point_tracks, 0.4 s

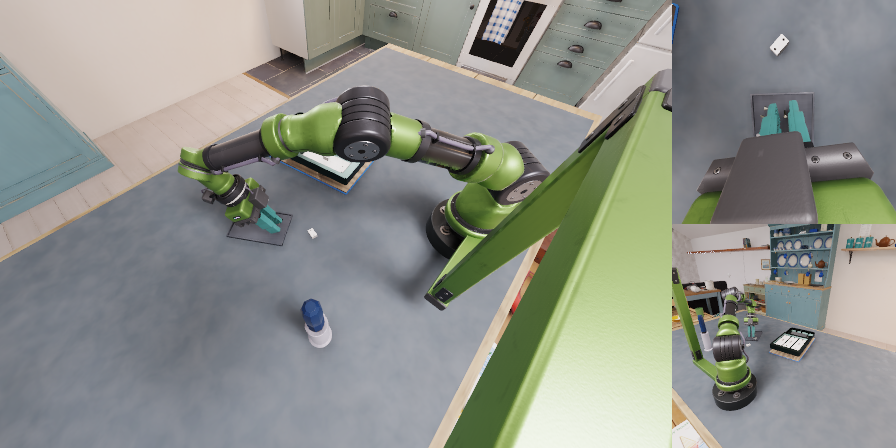R -156 1 602, 44 51 74, -4 84 -55, 16. Camera 533, 0 -55 -84
0: (237.6, 195.0, 0.513)
1: (274.2, 217.4, 0.612)
2: (271.6, 229.5, 0.592)

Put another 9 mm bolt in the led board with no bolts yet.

0: (238.9, 197.1, 0.519)
1: (274.6, 219.9, 0.617)
2: (272.4, 229.9, 0.600)
